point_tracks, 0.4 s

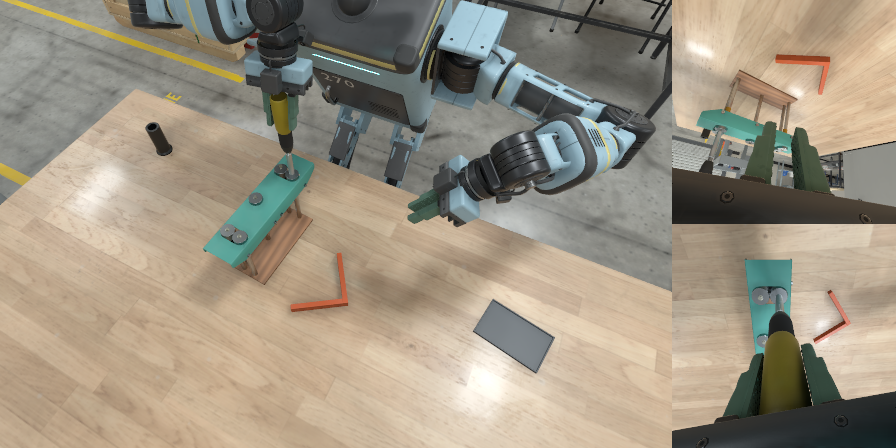R -106 -202 795, -4 71 71, 95 24 -18, 35. L 150 -23 769, -63 36 69, -13 83 -55, 17. Base. Camera 901, -2 -54 -84
0: (277.4, 58.7, 0.711)
1: (268.0, 117.0, 0.801)
2: (293.9, 122.4, 0.790)
10: (469.4, 183.8, 0.686)
11: (414.5, 218.8, 0.759)
12: (415.0, 202.8, 0.779)
base: (0.000, 0.000, 0.000)

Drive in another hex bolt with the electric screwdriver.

0: (277.5, 60.9, 0.714)
1: (272.7, 119.6, 0.802)
2: (289.5, 123.1, 0.795)
10: (469.3, 184.0, 0.686)
11: (414.4, 219.0, 0.759)
12: (414.9, 203.0, 0.779)
